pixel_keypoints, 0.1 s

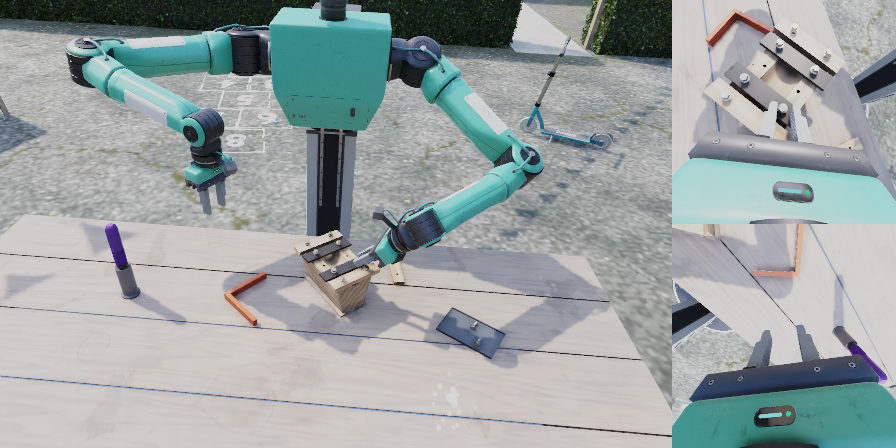R -302 -47 1144, -4 81 59, -56 47 -68, 37. L 65 89 1181, -66 39 64, 43 -51 75, 20. Base. Camera 1659, 4 -81 -59

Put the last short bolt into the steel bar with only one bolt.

R372407500 L558524501527543504520559499
